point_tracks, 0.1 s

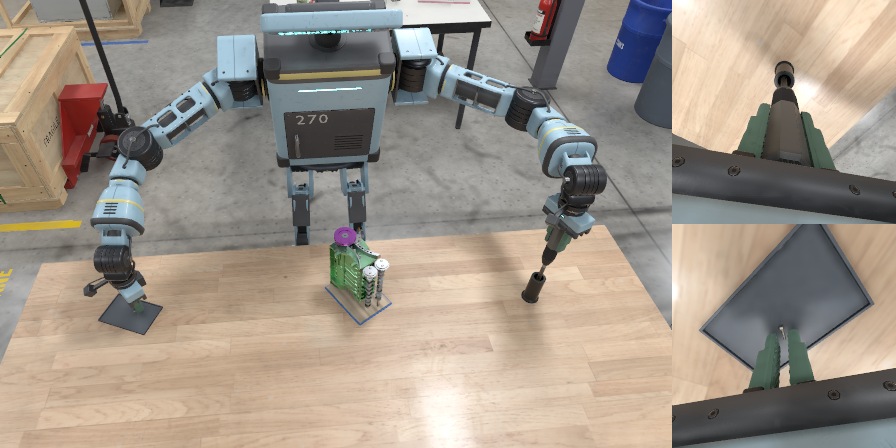R -558 232 1406, 1 69 72, -68 -53 51, 11. L 559 46 1275, 0 70 72, -44 -64 63, 31. Base. Camera 1191, 0 -69 -72
0: (123.2, 279.5, 1.319)
1: (139.2, 308.8, 1.398)
2: (134.0, 302.1, 1.413)
10: (570.1, 207.0, 1.189)
11: (547.4, 234.4, 1.291)
12: (561.7, 247.6, 1.259)
base: (0.000, 0.000, 0.000)

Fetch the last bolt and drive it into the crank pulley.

0: (123.7, 280.4, 1.322)
1: (139.7, 309.7, 1.401)
2: (134.4, 303.0, 1.417)
10: (569.8, 196.8, 1.164)
11: (550.3, 229.2, 1.257)
12: (556.0, 234.5, 1.245)
